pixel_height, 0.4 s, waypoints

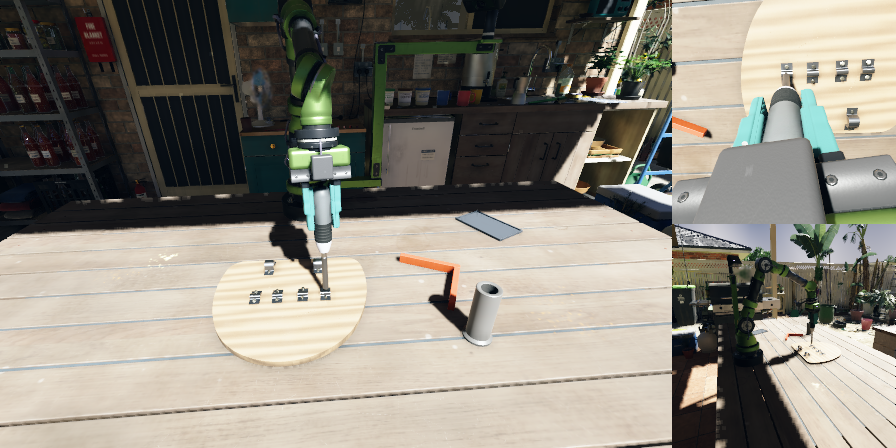R -27 242 472, 3 99 -16, -98 0 -19, 32. Camera 422, -1 47 88, 100 2 0

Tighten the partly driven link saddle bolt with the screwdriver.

R321225176499504500469
